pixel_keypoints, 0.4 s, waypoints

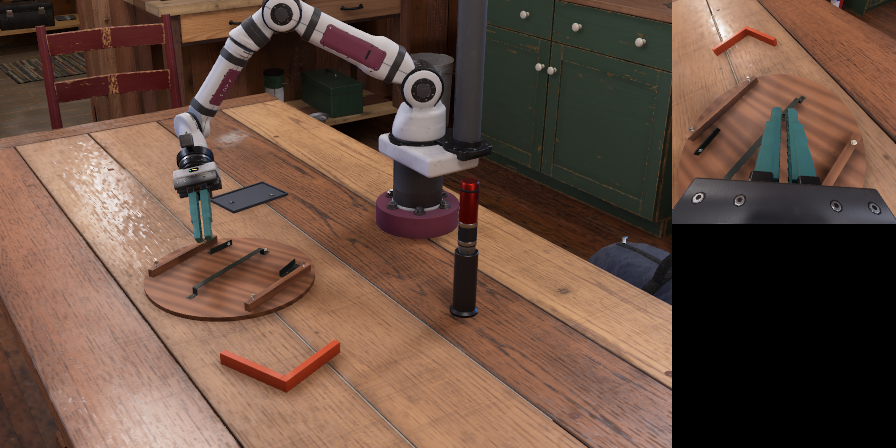R -237 18 1561, 17 84 -51, -97 23 6, 6. Camera 1509, -2 -91 -41

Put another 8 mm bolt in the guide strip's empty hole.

R358443459386532487375538485
